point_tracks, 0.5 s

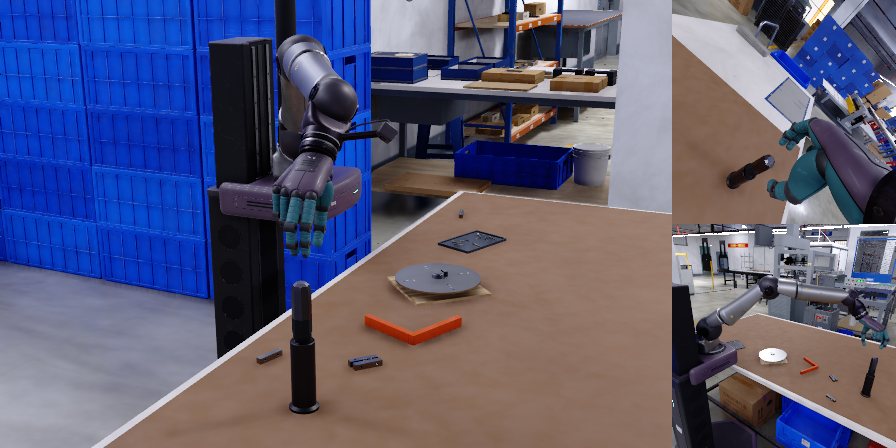R -40 29 1351, -5 98 20, -35 17 -92, 54, tips 15 12 124, 23 81 125, 6 81 125, -10 41 66, -21 39 60. Base. Camera 682, -1 -96 -29
0: (312.0, 163.7, 1.327)
1: (317.4, 237.6, 1.385)
2: (299.0, 246.8, 1.317)
3: (0.015, 0.012, 0.124)
4: (0.023, 0.081, 0.125)
5: (0.006, 0.081, 0.125)
6: (-0.010, 0.041, 0.066)
7: (-0.021, 0.039, 0.060)
base: (0.000, 0.000, 0.000)

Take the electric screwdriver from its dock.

0: (307.6, 175.9, 1.325)
1: (315.0, 249.6, 1.382)
2: (296.0, 259.5, 1.313)
3: (0.015, 0.013, 0.124)
5: (0.007, 0.082, 0.125)
6: (-0.010, 0.041, 0.065)
7: (-0.021, 0.040, 0.060)
